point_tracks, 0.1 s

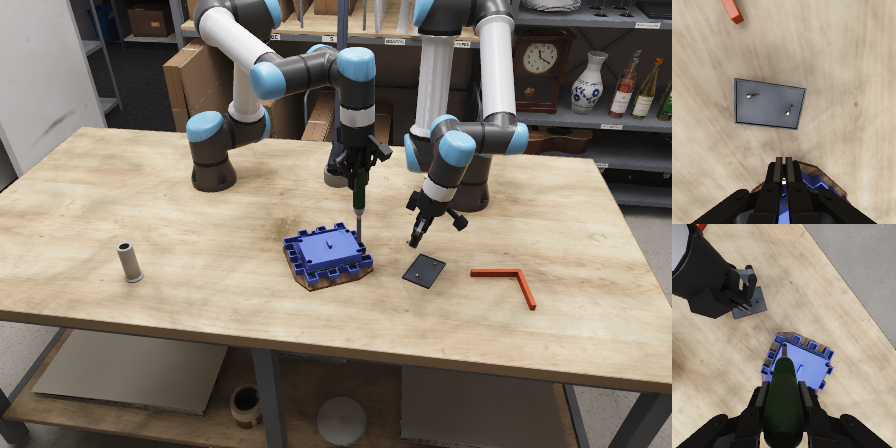R 53 -108 1188, 4 80 60, -74 43 -52, 30. L 203 37 1274, -23 75 62, -40 51 -76, 3. Camera 917, 0 -80 -60
0: (356.8, 131.2, 1.116)
1: (365.0, 173.3, 1.201)
2: (349.9, 181.3, 1.175)
10: (431.8, 200.8, 1.199)
11: (413.8, 239.8, 1.265)
12: (416.3, 235.0, 1.283)

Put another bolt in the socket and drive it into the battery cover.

0: (334.8, 116.2, 1.090)
1: (351.0, 160.9, 1.164)
2: (341.3, 166.9, 1.152)
10: (432.0, 204.9, 1.188)
11: (402.4, 238.9, 1.250)
12: (403.7, 234.5, 1.267)
